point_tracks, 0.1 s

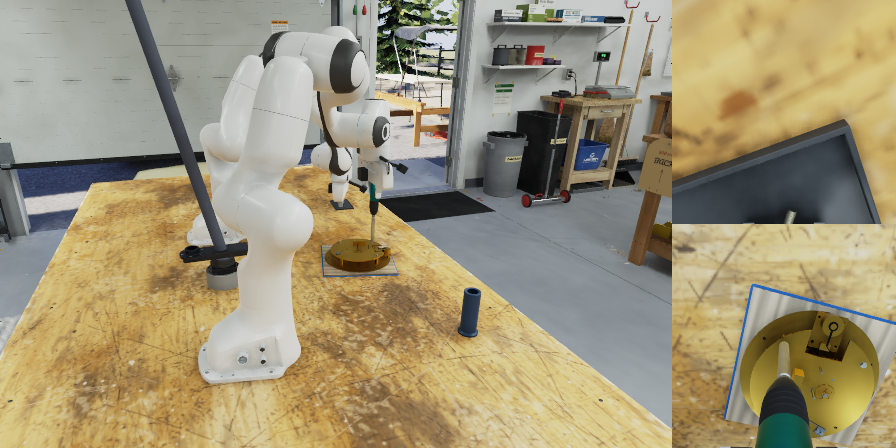R 122 -101 1472, 2 93 37, 31 35 -88, 29. L 22 -89 1964, 0 93 37, -16 36 -92, 8. Camera 654, 0 -93 -37
0: (374.2, 153.6, 1.427)
1: (370.9, 188.8, 1.494)
2: (377.0, 193.3, 1.450)
10: (340.4, 174.2, 1.920)
11: (339.8, 202.9, 1.952)
12: (340.8, 200.8, 1.977)

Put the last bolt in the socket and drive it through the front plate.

0: (374.0, 154.6, 1.427)
1: (372.5, 191.0, 1.482)
2: (375.1, 192.9, 1.463)
10: (340.6, 174.4, 1.920)
11: (339.8, 203.8, 1.944)
12: (341.2, 200.4, 1.984)
